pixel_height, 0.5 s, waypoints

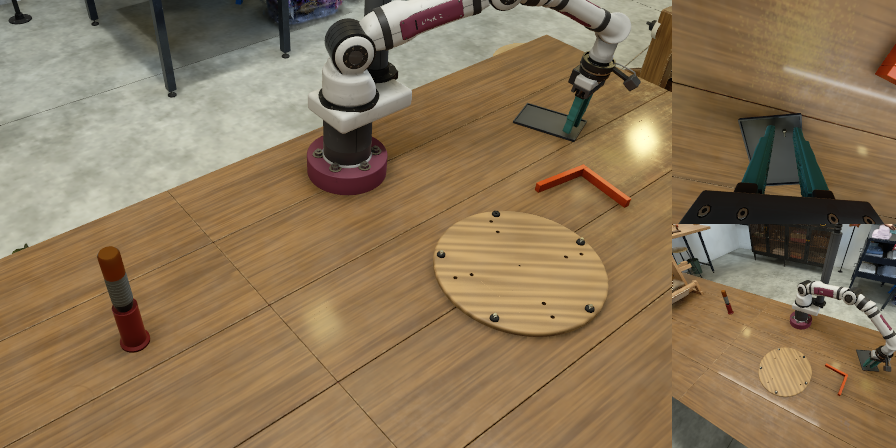R 544 841 1284, -8 99 7, -68 0 -73, 26. Camera 867, 0 67 75, 100 -1 0

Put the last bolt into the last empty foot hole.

R576123033500486500500
